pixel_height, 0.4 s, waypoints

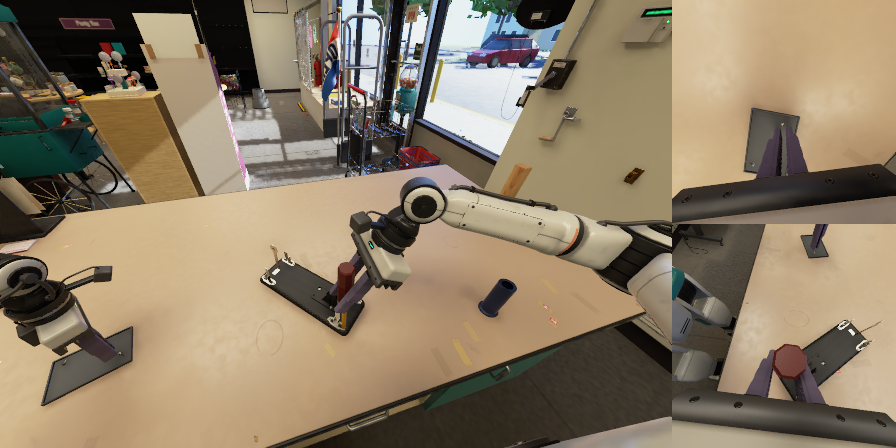R 7 417 259, -48 87 -13, -26 0 97, 30. L -507 533 201, -4 100 -4, 80 1 -60, 8. Base. Head -14 40. Camera 572, 0 64 77, 100 0 0

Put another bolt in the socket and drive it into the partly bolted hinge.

R339298155500501500470 L106351038500500500509 B500500500
